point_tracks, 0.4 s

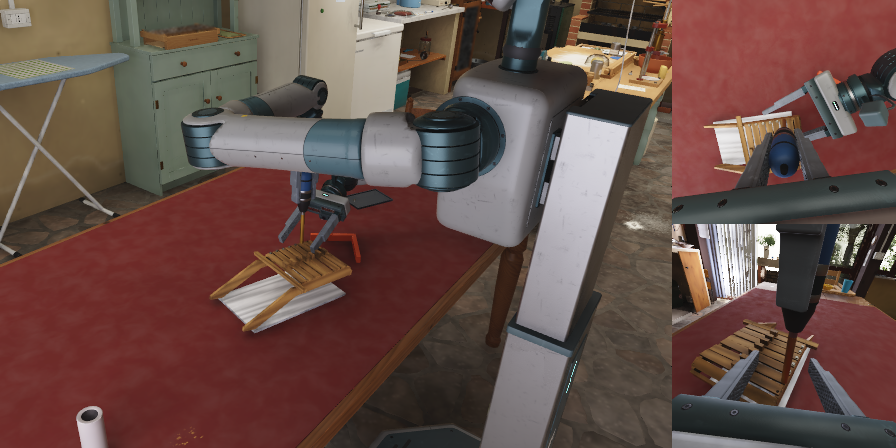R -96 45 1500, -47 70 -54, -87 -26 42, 84. L -80 -71 1463, -7 88 46, 77 -25 59, 36. Camera 1594, 6 -89 -46
0: (320.2, 208.4, 1.565)
1: (315.0, 246.4, 1.478)
2: (280.5, 235.2, 1.522)
10: (304.9, 149.0, 1.408)
11: (311.5, 192.0, 1.480)
12: (293.5, 196.9, 1.447)

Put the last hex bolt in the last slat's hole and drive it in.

0: (320.2, 209.3, 1.566)
1: (314.9, 247.8, 1.481)
2: (280.4, 236.2, 1.524)
10: (304.8, 150.9, 1.410)
11: (305.7, 195.3, 1.471)
12: (299.2, 197.1, 1.459)
